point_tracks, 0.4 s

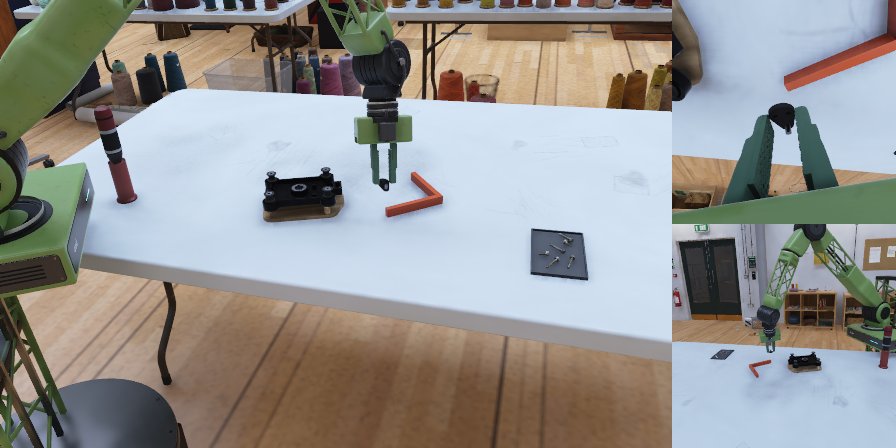R 100 -82 1231, 4 97 22, 99 -7 13, 23. Base. Camera 653, -7 -85 -52
0: (381.9, 124.8, 1.204)
1: (373.1, 184.2, 1.228)
2: (393.5, 182.8, 1.234)
base: (0.000, 0.000, 0.000)

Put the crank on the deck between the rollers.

0: (382.1, 124.9, 1.205)
1: (378.8, 183.8, 1.230)
2: (388.2, 183.2, 1.233)
base: (0.032, -0.020, 0.130)
